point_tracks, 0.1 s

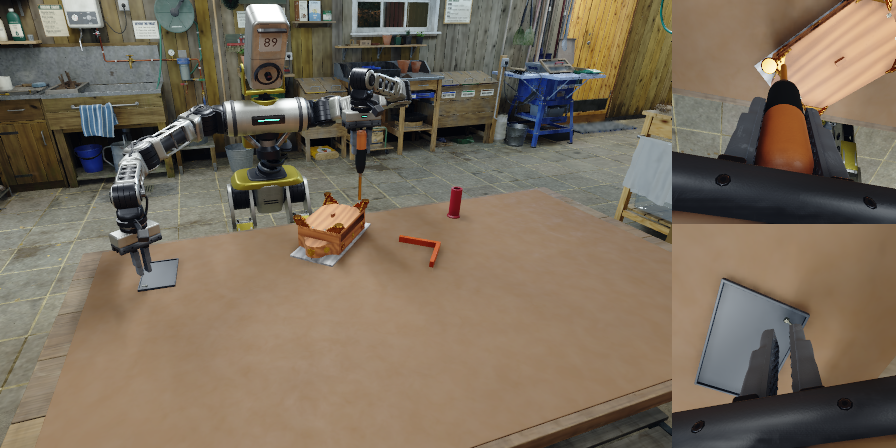R -510 119 1103, 0 90 43, -61 34 -71, 12. L 77 -231 1293, 1 90 43, -96 13 -25, 33. Base. Camera 1407, 0 -90 -44
0: (133.1, 227.4, 1.051)
1: (148.4, 265.5, 1.114)
2: (137.2, 270.5, 1.092)
10: (360.7, 109.3, 1.241)
11: (351.7, 149.4, 1.286)
12: (367.9, 148.0, 1.300)
base: (0.000, 0.000, 0.000)

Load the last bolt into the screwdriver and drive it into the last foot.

0: (133.3, 227.8, 1.051)
1: (148.5, 265.8, 1.115)
2: (137.3, 270.9, 1.092)
10: (360.7, 109.1, 1.241)
11: (356.7, 148.7, 1.290)
12: (362.9, 148.2, 1.296)
